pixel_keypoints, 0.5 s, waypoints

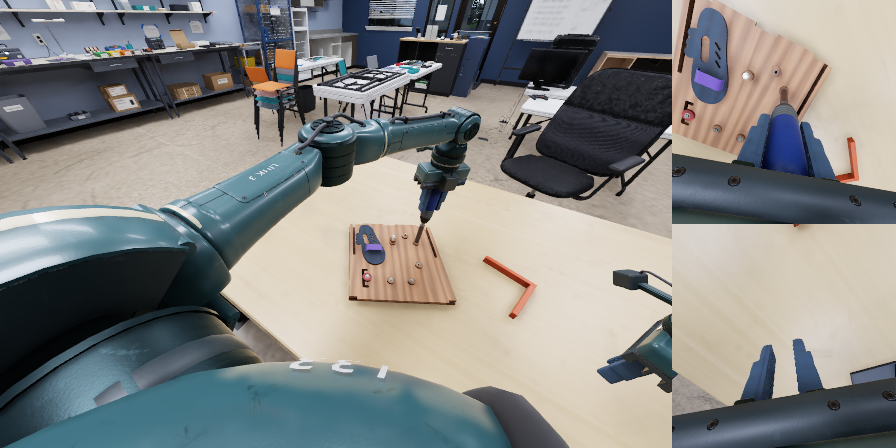R 448 233 359, 0 73 68, 90 -29 31, 21. L 251 -48 601, 0 73 68, 98 -12 13, 32. Base. Head 35 43. Camera 545, 0 -73 -68

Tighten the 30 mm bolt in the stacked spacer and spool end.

R855673501 L586380487579447476572449478 B500500500 E499500
